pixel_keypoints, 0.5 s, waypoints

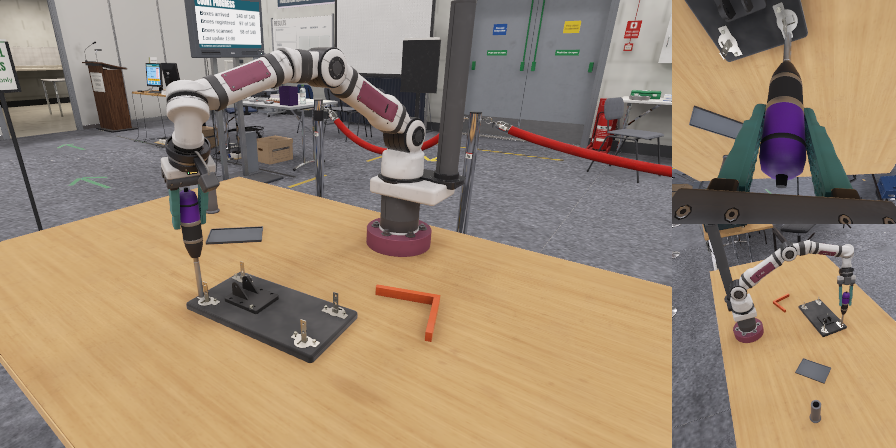R -278 -8 795, -22 72 66, -84 21 -51, 36. Camera 1232, 0 -93 -38

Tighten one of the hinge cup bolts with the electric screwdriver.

R353419503366491499341498506
